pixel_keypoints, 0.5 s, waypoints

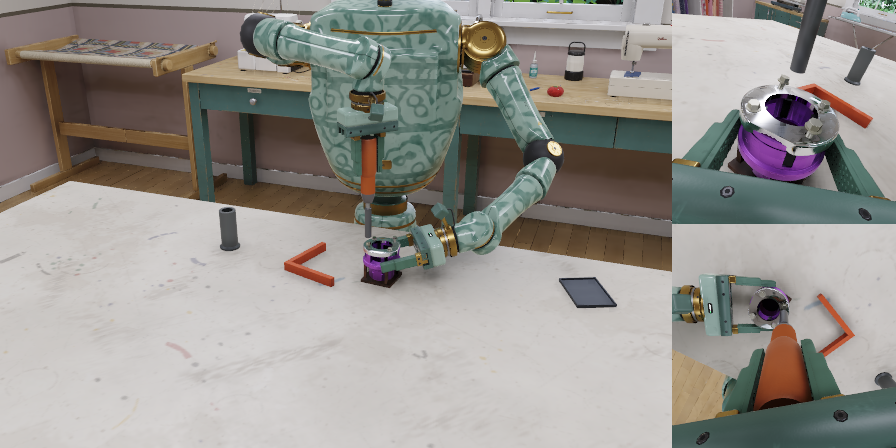R 63 -113 1390, 2 91 40, -92 17 -34, 34. L 100 70 1474, -97 24 1, -9 -40 91, 80. Base. Camera 705, -1 -92 -40

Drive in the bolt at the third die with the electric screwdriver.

R527328503533416499523418507 L601527500542535497549562504 B500500500
